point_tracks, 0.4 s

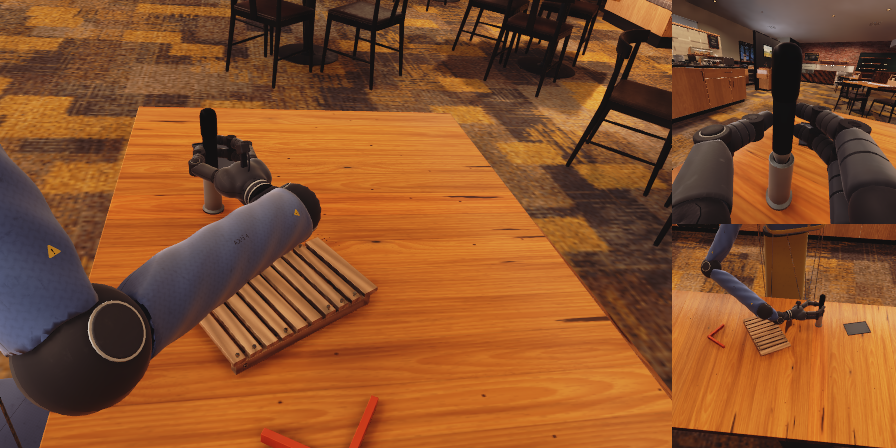R -258 -153 1121, -60 -51 62, 80 -29 53, 24, tips 0 -24 177, 15 22 179, -15 23 178. Base. Camera 708, 10 -81 -58
0: (239.1, 175.9, 1.047)
1: (201.2, 152.0, 1.110)
2: (220.8, 147.4, 1.133)
3: (0.000, -0.024, 0.177)
4: (0.015, 0.022, 0.179)
5: (-0.015, 0.023, 0.178)
base: (0.000, 0.000, 0.000)

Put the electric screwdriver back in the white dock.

0: (239.0, 175.4, 1.046)
1: (198.6, 152.2, 1.106)
2: (223.0, 146.5, 1.136)
3: (0.000, -0.030, 0.177)
4: (0.015, 0.029, 0.179)
5: (-0.015, 0.029, 0.178)
